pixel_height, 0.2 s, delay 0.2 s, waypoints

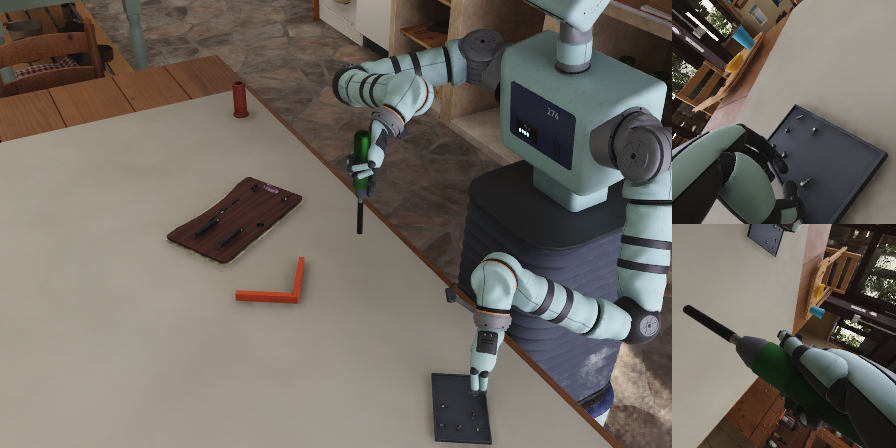R 9 699 1110, -87 48 -6, 16 18 -97, 0, tips 57 79 66, 17 29 71, 4 21 57. L 253 977 836, 0 100 0, 20 0 98, 4, tips 15 -27 90, 15 -51 92, 6 -36 62. Base. Camera 1003, 0 59 80, 100 0 0

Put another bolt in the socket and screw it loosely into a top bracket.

R339171305500501499500t497500502i500499493m500504494 L471392006500498500499i500500500m500500500 B500501500
